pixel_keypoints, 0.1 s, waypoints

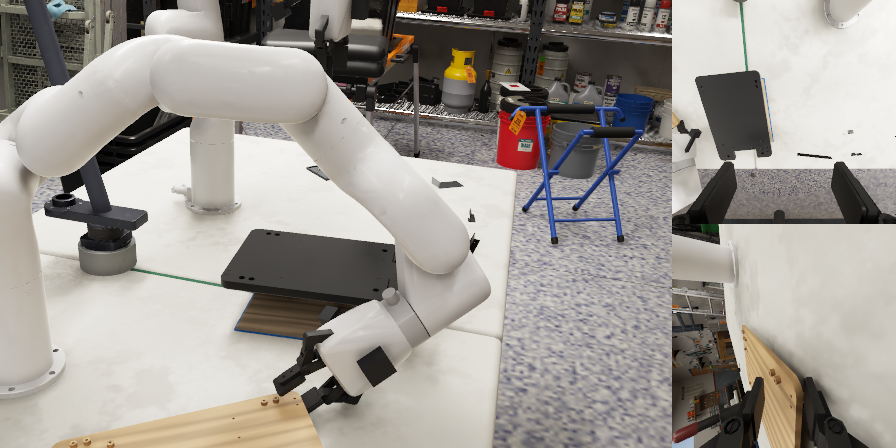R -46 216 913, -83 55 -5, 46 73 51, 40. L -9 -266 1182, -5 91 41, 26 -38 89, 89. Camera 610, 5 -91 -40

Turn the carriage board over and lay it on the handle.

R535669499448725499470767499 L498154500
